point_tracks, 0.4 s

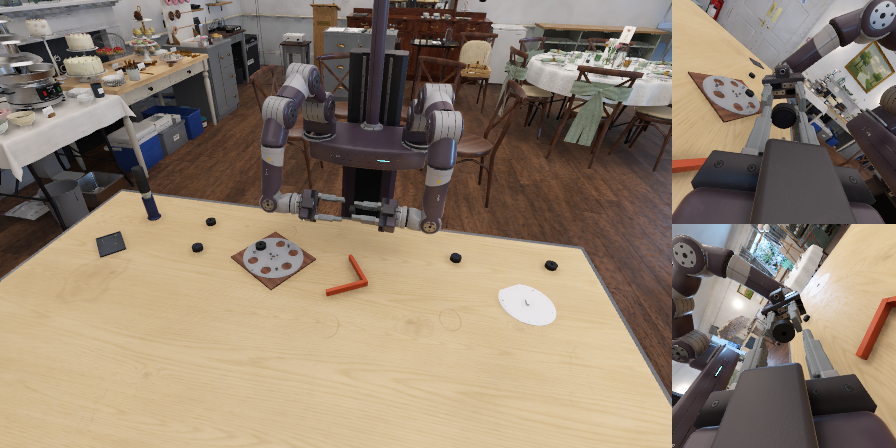R 11 -46 1092, 98 13 -14, -15 98 -14, 52. L 65 -39 1083, -98 -13 15, 18 -91 38, 35. Base. Camera 782, 2 -80 -59
0: (301.6, 203.8, 1.108)
1: (340.3, 197.4, 1.097)
2: (336.9, 219.5, 1.087)
10: (394.5, 215.5, 1.065)
11: (357.2, 202.7, 1.094)
12: (354.4, 218.4, 1.073)
base: (0.000, 0.000, 0.000)

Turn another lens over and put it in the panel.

0: (303.2, 204.2, 1.108)
1: (341.8, 197.6, 1.097)
2: (338.6, 219.8, 1.085)
10: (394.5, 215.7, 1.065)
11: (357.0, 203.9, 1.092)
12: (354.6, 217.5, 1.075)
